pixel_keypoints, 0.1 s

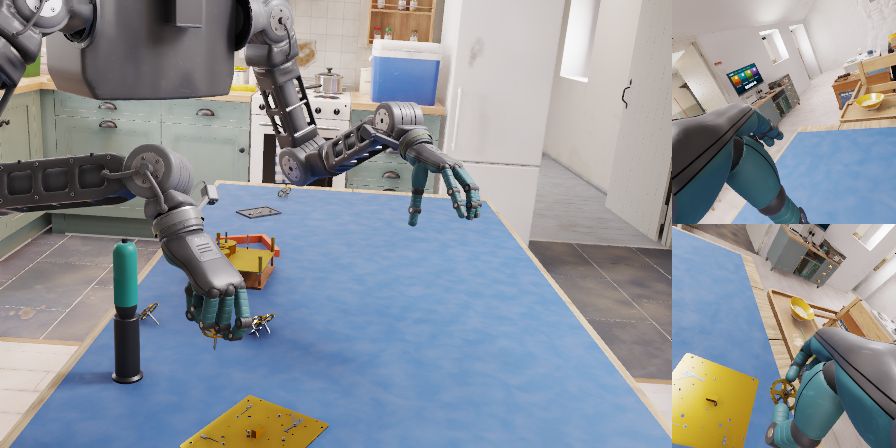R -155 145 887, -8 96 28, 74 24 -62, 18, tips 17 24 106, 17 68 108, 7 45 65, -10 42 57. L 175 -14 1177, 2 99 -13, -63 11 76, 96, tips 15 12 123, 21 -106 124, 4 -106 125, -13 -107 122. Base. Camera 567, 6 -96 -28

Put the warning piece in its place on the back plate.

R382535500372660498388673501t500502499i500496498m500500500r500500500 L598385500576492500626481500 B507492560
